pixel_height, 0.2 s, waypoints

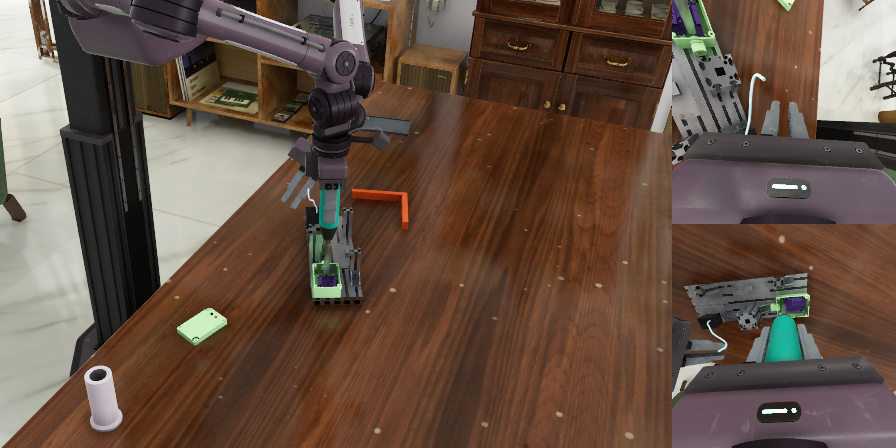R 17 689 1114, 1 100 -1, 8 -1 -100, 36. L -60 759 1258, -53 74 -41, -85 -43 32, 12. Base. Camera 873, 2 54 84, 100 -4 0

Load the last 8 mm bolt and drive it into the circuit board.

R328208185500500501490 L290199114 B500500500
